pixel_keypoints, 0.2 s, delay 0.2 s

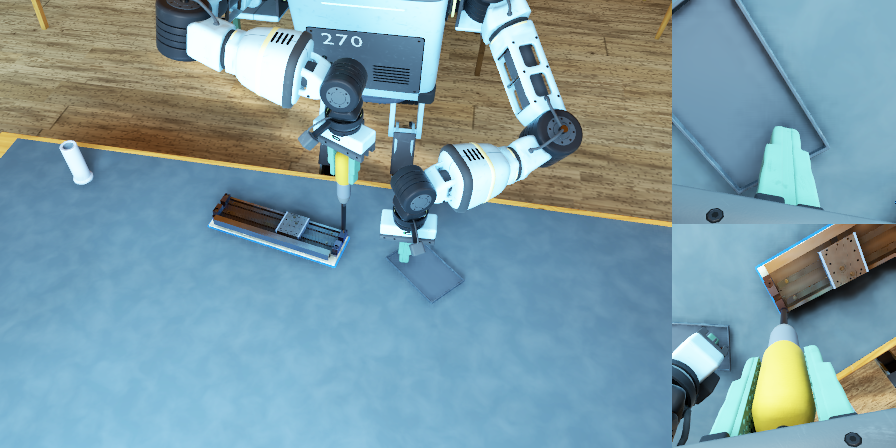R 16 -102 1134, 1 64 76, -80 -45 39, 34. L 148 68 1239, 1 64 77, -99 -10 10, 0. Base. Camera 1013, -1 -65 -76

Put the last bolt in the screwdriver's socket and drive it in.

R506351501511423507502417495 L576494495 B500500500
